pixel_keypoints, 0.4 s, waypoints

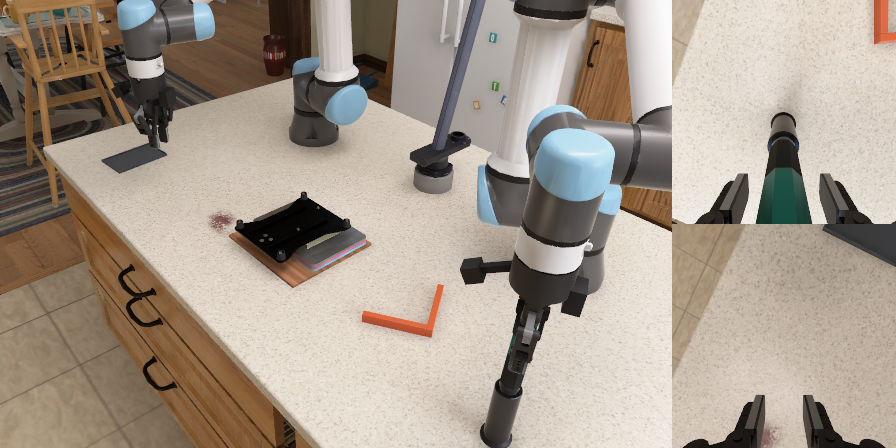R -412 -205 1332, -1 82 57, 34 -53 78, 30. L 248 159 764, -1 82 57, 39 -52 76, 55. Camera 761, 1 -82 -57

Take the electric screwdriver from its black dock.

L704573501686663482682690520
